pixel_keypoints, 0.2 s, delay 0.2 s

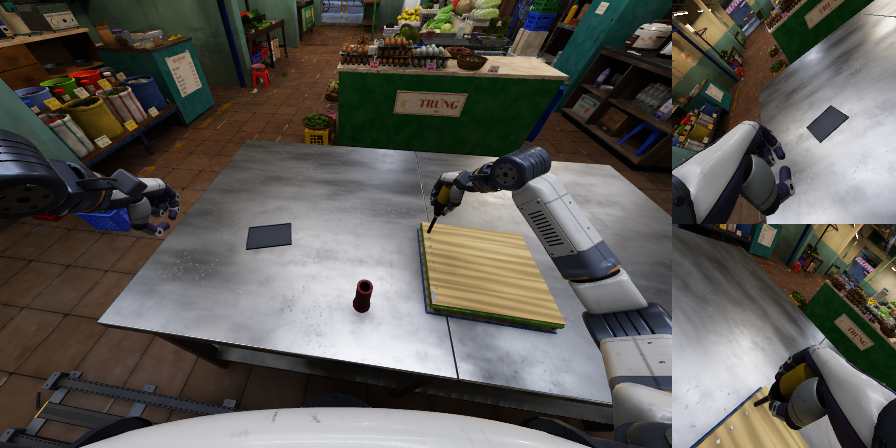R 298 -52 638, -7 66 75, -26 -74 63, 27, tips 16 24 124, 25 65 125, 5 67 125, -10 43 56, -22 42 51. L -331 2 448, 0 67 74, 0 74 -67, 3, tips 17 -34 106, 18 -60 107, 7 -44 75, -10 -40 66, -22 -40 59. Base. Head 0 48. Camera 601, 0 -67 -74

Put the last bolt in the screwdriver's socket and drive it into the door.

R622422509605479515599468500t503530490i498490497m500486495r500500500l501499501 L295425502333504506338494497t500500500i500500500m500500500r500500500l500500500 B500500500
